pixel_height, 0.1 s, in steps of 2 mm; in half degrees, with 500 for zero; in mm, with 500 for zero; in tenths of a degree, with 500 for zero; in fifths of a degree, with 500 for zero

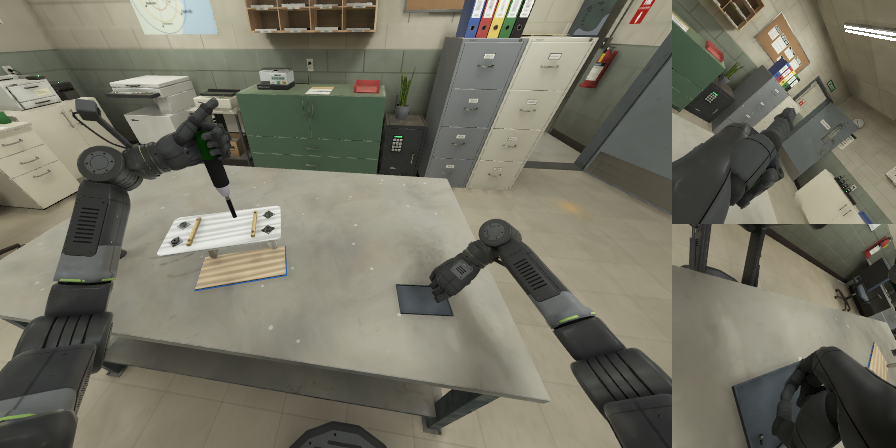R 298 573 350, -6 98 18, -83 5 -55, 0, tips 18 41 106, 19 54 107, 6 44 68, -10 41 61, -21 40 55. L -214 164 460, 99 -3 -14, -14 11 -98, 0, tips 65 -95 80, 22 -36 71, 5 -37 74, -11 -34 73, -29 -44 76. Base. Head 7 38. Camera 1375, 0 65 76, 100 1 0

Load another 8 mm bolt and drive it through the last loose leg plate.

R440292408512525504500t500501499i500498499m500500500r500500500l501500499 L256139606500504501501t499500500i500499497m500499494r500499495l500500498 B500500500
